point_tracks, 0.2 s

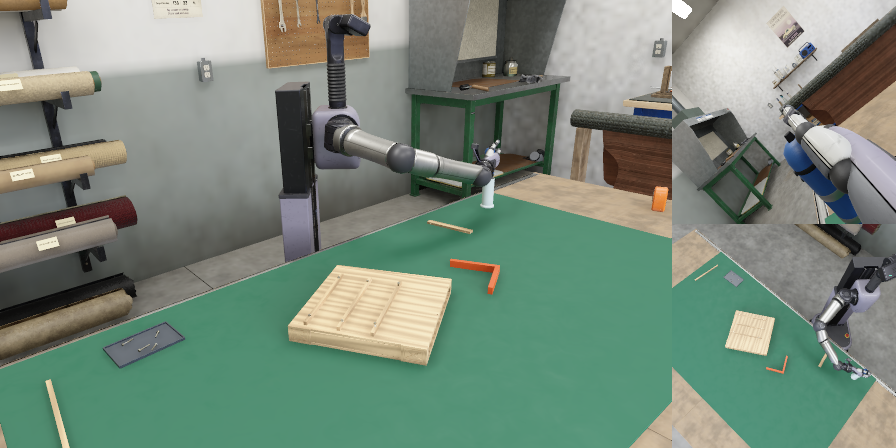R 513 -253 1852, -24 -42 87, 97 -15 19, 0, tips 55 80 67, 19 61 84, 4 52 81, -11 57 85. Base. Camera 654, -4 -93 -37
0: (498.2, 161.9, 1.747)
1: (478.1, 151.5, 1.850)
2: (483.3, 150.7, 1.854)
3: (0.055, 0.080, 0.067)
4: (0.019, 0.061, 0.084)
5: (0.004, 0.052, 0.081)
6: (-0.011, 0.057, 0.085)
base: (0.000, 0.000, 0.000)

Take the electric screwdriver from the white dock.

0: (498.3, 161.7, 1.748)
1: (478.2, 151.3, 1.851)
2: (483.4, 150.6, 1.855)
3: (0.054, 0.080, 0.067)
4: (0.018, 0.055, 0.080)
5: (0.004, 0.048, 0.076)
6: (-0.010, 0.051, 0.081)
